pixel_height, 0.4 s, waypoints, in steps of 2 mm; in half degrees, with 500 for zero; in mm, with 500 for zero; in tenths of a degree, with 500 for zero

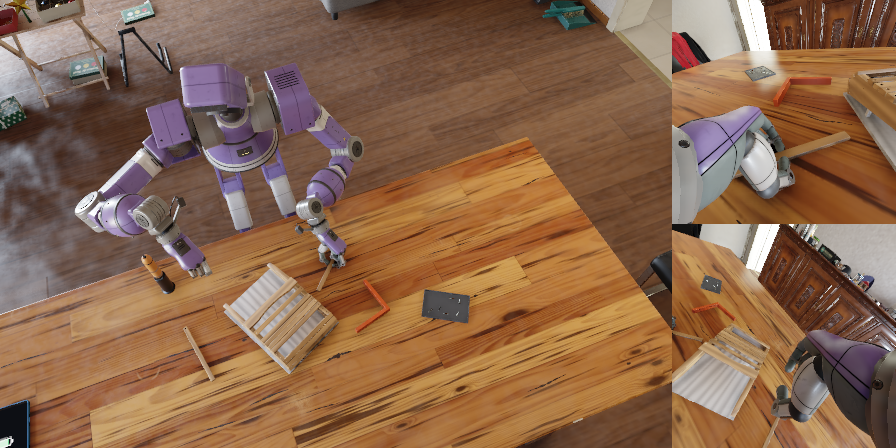R -475 1315 702, 0 100 0, 70 0 -71, 13, tips 17 27 107, 17 67 108, 6 43 74, -10 40 66. L -133 1641 866, -17 91 -39, -92 0 39, 3, tips 18 -34 106, 18 -59 107, 6 -45 62, -10 -43 56. Base. Camera 2397, -6 84 53, 100 7 0

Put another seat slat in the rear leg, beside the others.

R200267541500500500501t500499500i500500500m500500500r500500499 L324266439505511505497t501493497i501508496m500501501r500500500 B500500500
